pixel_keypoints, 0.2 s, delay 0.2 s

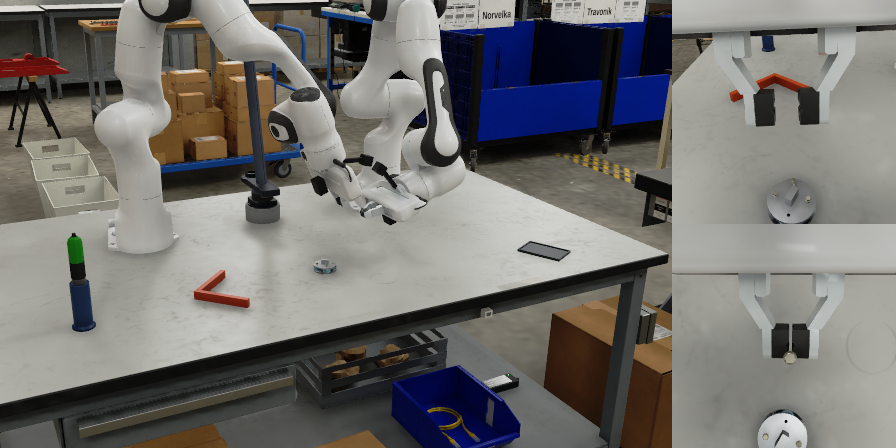R 14 -56 1860, 30 84 46, 45 30 -84, 13. L 75 -27 1899, -86 41 -31, -44 -27 86, 2. Camera 749, 1 -94 -34

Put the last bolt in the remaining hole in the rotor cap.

R490399500502461500508467500 L556460495514485493517489496
